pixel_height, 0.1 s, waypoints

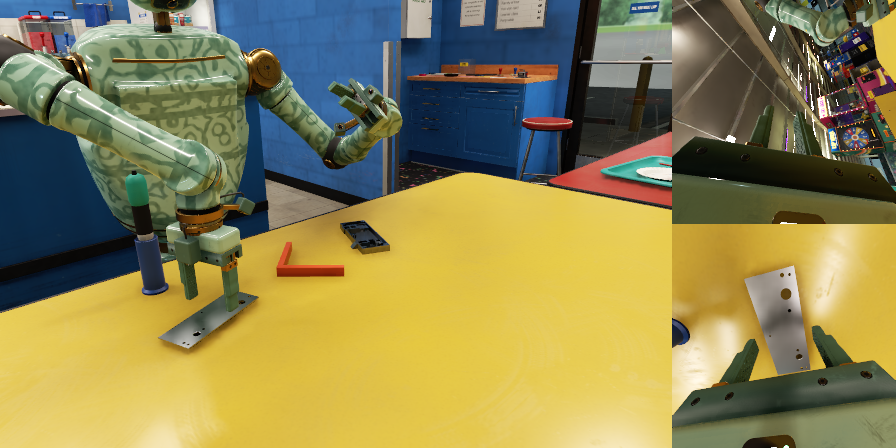R -213 366 666, -1 100 0, 88 1 -47, 76. L 6 80 946, -49 -33 -81, 51 64 -57, 29. Base. Camera 411, -1 35 94, 100 3 0

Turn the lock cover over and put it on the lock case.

R210301036499501500500 L339094331500500499500 B500499500
